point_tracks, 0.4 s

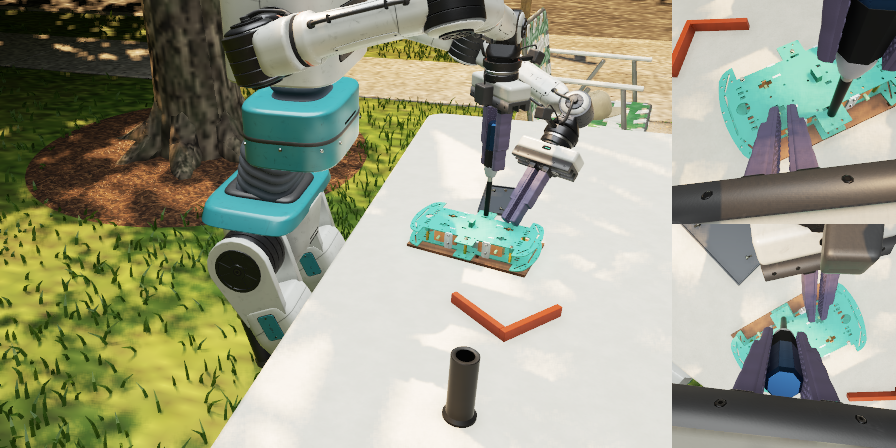R 311 -125 1273, 3 88 47, 36 43 -83, 28. L 352 -13 1283, -53 85 -7, -66 -35 66, 9. Base. Camera 658, -1 -88 -47
0: (497.5, 101.0, 1.217)
1: (485.4, 155.8, 1.293)
2: (498.8, 164.2, 1.253)
10: (541.3, 165.8, 1.292)
11: (505.0, 213.8, 1.293)
12: (517.2, 218.8, 1.273)
base: (0.000, 0.000, 0.000)

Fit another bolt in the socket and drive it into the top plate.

0: (499.4, 89.1, 1.206)
1: (488.1, 145.7, 1.278)
2: (498.9, 152.2, 1.247)
10: (541.7, 164.2, 1.291)
11: (505.2, 212.2, 1.292)
12: (517.6, 217.3, 1.273)
